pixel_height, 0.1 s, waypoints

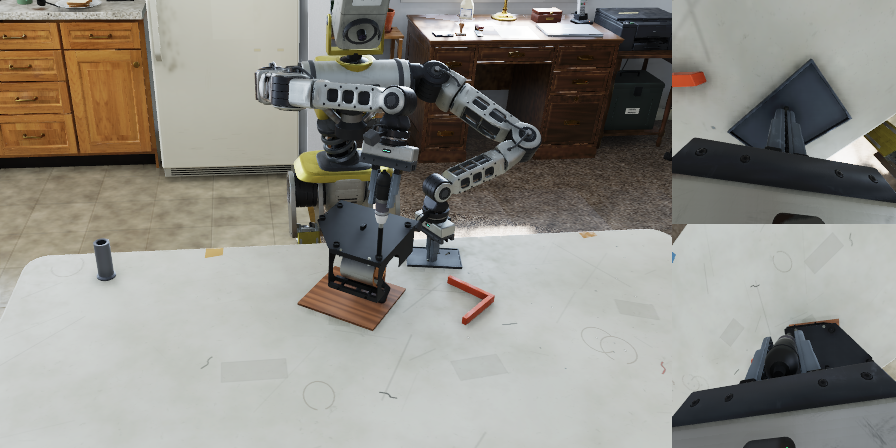R 117 695 1328, -13 95 -30, -92 0 39, 30. L 290 1021 1632, 3 100 2, -55 0 83, 2. Base. Camera 1037, 1 49 87, 100 -3 0

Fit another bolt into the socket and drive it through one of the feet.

R381199343500500500470 L431255015500500500499 B500500500
